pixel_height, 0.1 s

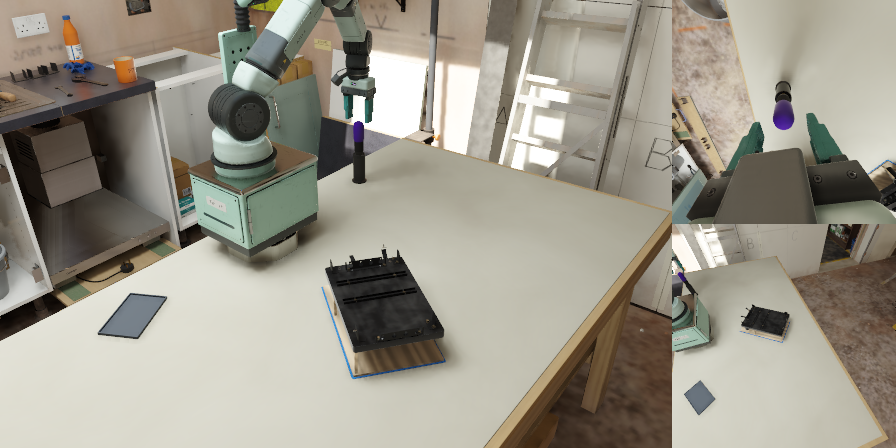R 50 619 1739, 0 100 0, 80 0 -60, 62. Camera 838, -2 50 87, 100 3 0

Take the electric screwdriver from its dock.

R358121200
